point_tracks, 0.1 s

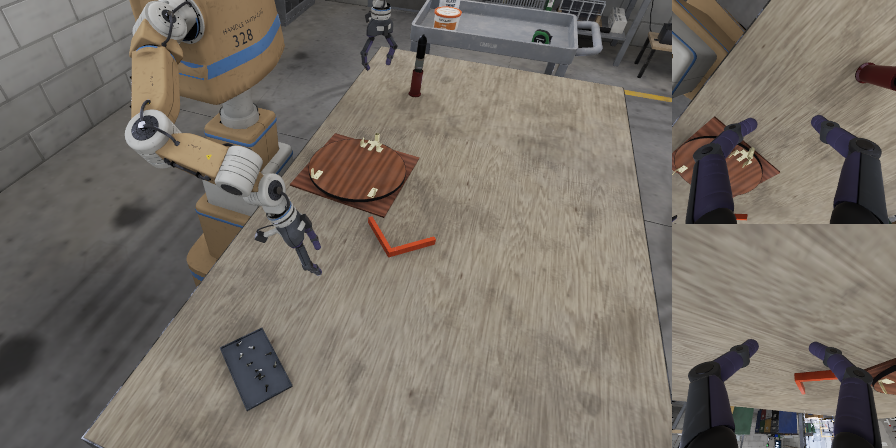R -45 78 1008, 42 62 66, -5 -71 70, 59, tips 0 -38 146, 0 38 147. L 141 -536 1435, 1 72 69, 88 -34 33, 63, tips 0 40 146, 0 -40 146. Base. Camera 824, 1 -70 -71
0: (290.7, 224.7, 0.929)
1: (316.0, 269.6, 0.980)
2: (315.4, 243.8, 1.036)
3: (0.000, -0.038, 0.146)
4: (0.000, 0.038, 0.147)
10: (379.2, 25.3, 1.351)
11: (387.6, 60.0, 1.449)
12: (366.4, 65.2, 1.421)
13: (0.000, 0.040, 0.146)
14: (0.000, -0.040, 0.146)
base: (0.000, 0.000, 0.000)

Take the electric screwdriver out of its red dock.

0: (290.9, 223.7, 0.929)
1: (316.0, 268.8, 0.981)
2: (315.5, 243.0, 1.036)
4: (0.000, 0.037, 0.147)
10: (379.3, 25.2, 1.353)
11: (387.7, 59.8, 1.450)
12: (366.4, 65.1, 1.423)
13: (0.000, 0.041, 0.146)
base: (0.000, 0.060, 0.000)
